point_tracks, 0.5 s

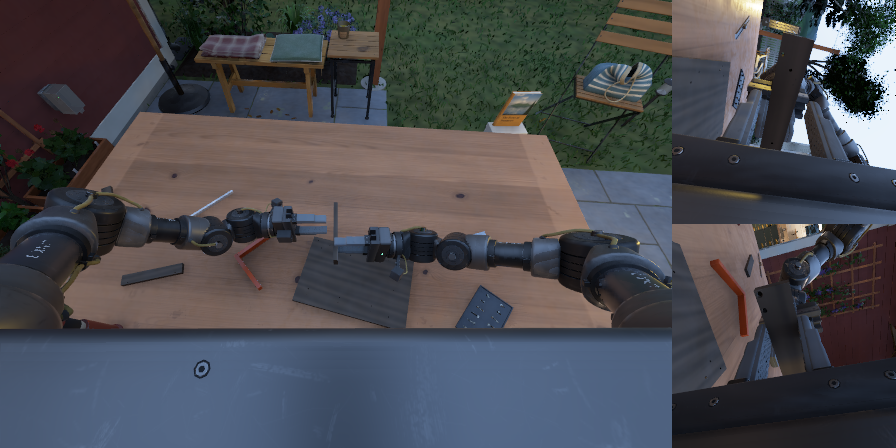R 8 54 649, -100 0 0, 0 -50 -86, 29. L -36 2 679, 100 0 0, 0 -50 -87, 46. Base. Head 0 60. Camera 730, 0 -50 -87
0: (385.7, 244.4, 0.649)
1: (337.9, 248.5, 0.670)
2: (338.1, 240.0, 0.628)
10: (275.6, 224.1, 0.679)
11: (320.6, 217.3, 0.650)
12: (321.8, 229.9, 0.708)
base: (0.000, 0.000, 0.000)
head: (-0.001, 1.048)

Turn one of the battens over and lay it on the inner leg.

0: (386.0, 244.5, 0.649)
1: (338.2, 247.6, 0.665)
2: (338.4, 241.2, 0.633)
10: (285.3, 228.7, 0.673)
11: (331.0, 222.1, 0.644)
12: (331.5, 234.3, 0.702)
head: (0.001, 1.046)
